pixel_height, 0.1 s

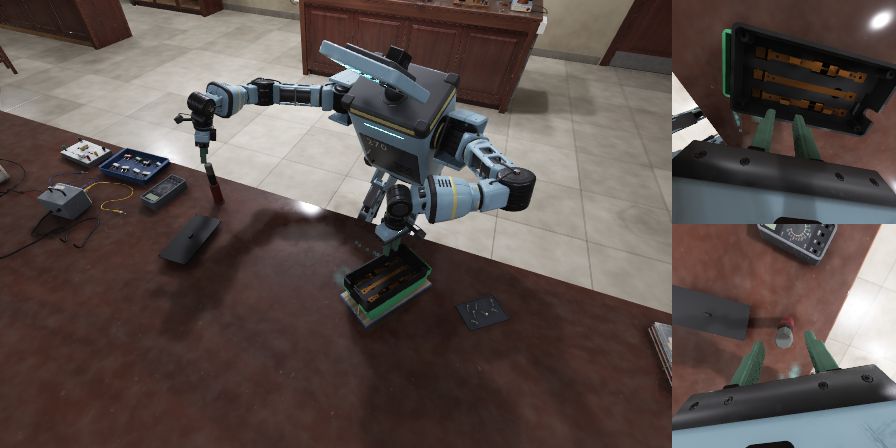R -496 772 1108, -20 98 -4, -17 0 99, 56. L 186 838 702, 2 100 1, -83 2 -56, 26. Base. Camera 1009, 1 72 70, 100 -1 0

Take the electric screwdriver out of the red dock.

R205158222500492500500 L390248171
